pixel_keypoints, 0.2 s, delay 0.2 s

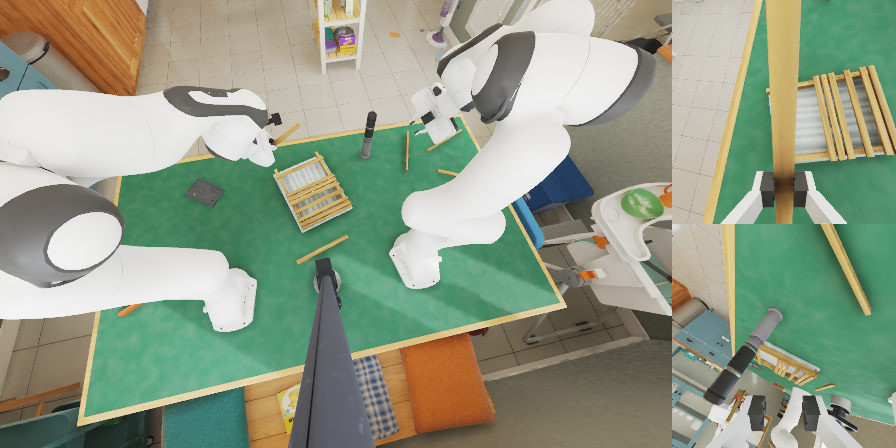R 314 -385 886, -66 31 69, 53 83 14, 30. L -226 -283 784, 47 2 88, 34 92 -21, 14. Camera 887, 0 -36 -93

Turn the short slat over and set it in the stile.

R591309466556332444562350445 L393346455430359440429351433
